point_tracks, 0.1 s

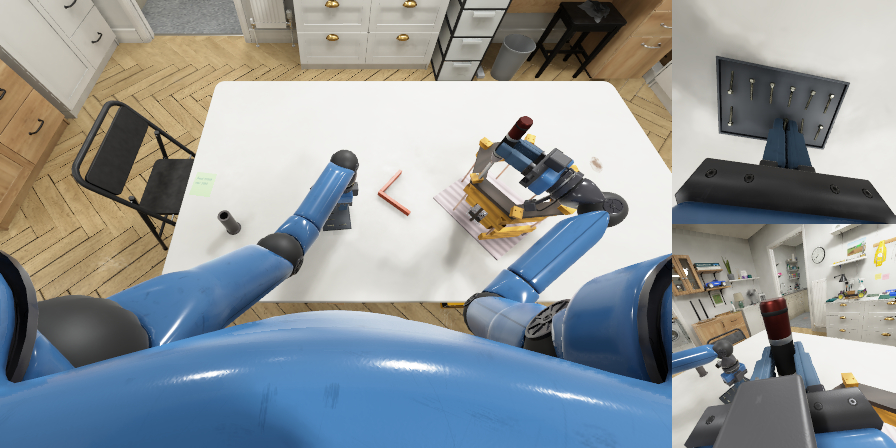R 401 -181 629, -65 -68 32, 76 -59 29, 29. L 23 -65 933, 0 44 90, -9 -89 44, 7. Base. Head 0 64. Camera 826, 0 -44 -90
0: (554.8, 177.4, 0.591)
1: (501.4, 150.3, 0.622)
2: (513.5, 139.6, 0.637)
10: (342.5, 184.4, 0.825)
11: (341.2, 200.9, 0.939)
12: (341.9, 207.6, 0.927)
base: (0.000, 0.000, 0.000)
head: (0.001, 1.119)

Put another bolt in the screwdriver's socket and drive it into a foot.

0: (554.2, 177.7, 0.593)
1: (504.5, 147.6, 0.630)
2: (509.4, 143.3, 0.635)
10: (342.6, 184.3, 0.826)
11: (341.3, 200.8, 0.939)
12: (342.1, 207.6, 0.927)
head: (0.004, 1.119)
